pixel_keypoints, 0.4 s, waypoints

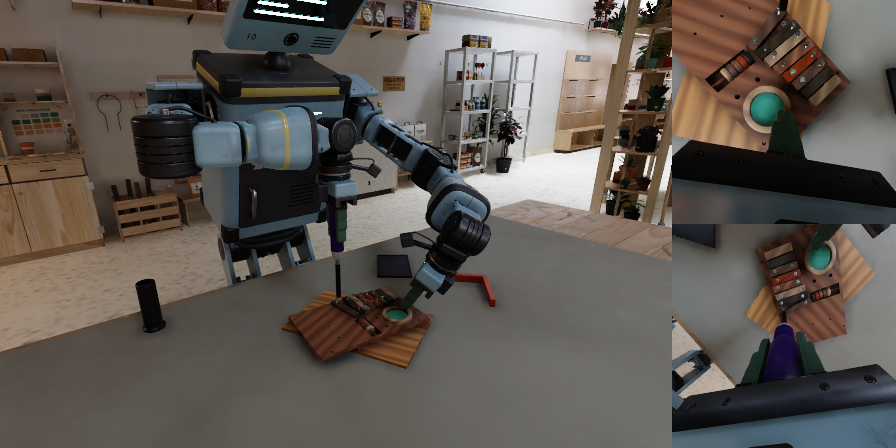R 2 20 818, 3 95 31, 39 28 -88, 34. L 155 173 826, -45 75 49, 44 -29 85, 0. Base. Camera 472, -3 -95 -31

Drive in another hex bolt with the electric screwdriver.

R498431499496508492504516507 L600564505570616508567624502 B500500500
